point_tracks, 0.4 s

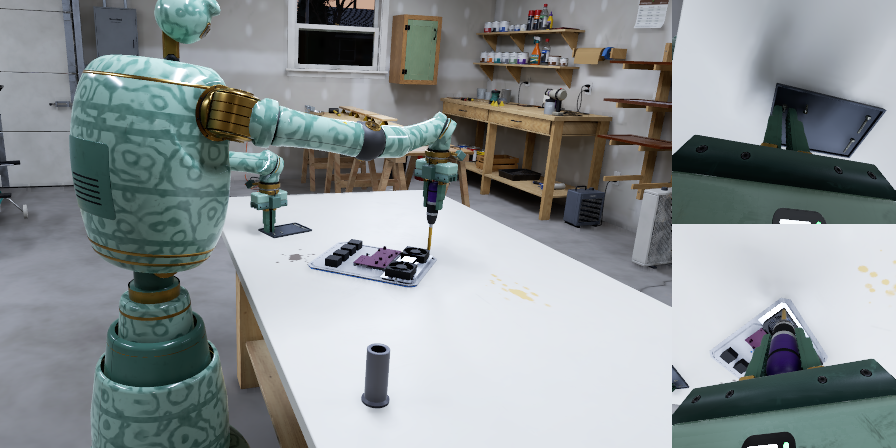R 272 -56 1596, -4 96 29, 70 23 -67, 32. L -215 15 1836, -3 96 28, 78 -15 61, 7. Base. Camera 557, 4 -96 -28
0: (435.8, 160.7, 1.561)
1: (424.5, 201.2, 1.613)
2: (439.6, 205.0, 1.578)
10: (268.1, 191.2, 1.802)
11: (271.8, 226.8, 1.844)
12: (264.5, 228.2, 1.828)
base: (0.000, 0.000, 0.000)

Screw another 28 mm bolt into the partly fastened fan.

0: (435.8, 162.4, 1.563)
1: (429.0, 203.9, 1.604)
2: (434.9, 205.4, 1.591)
10: (268.3, 191.3, 1.802)
11: (272.1, 226.9, 1.845)
12: (264.5, 228.3, 1.828)
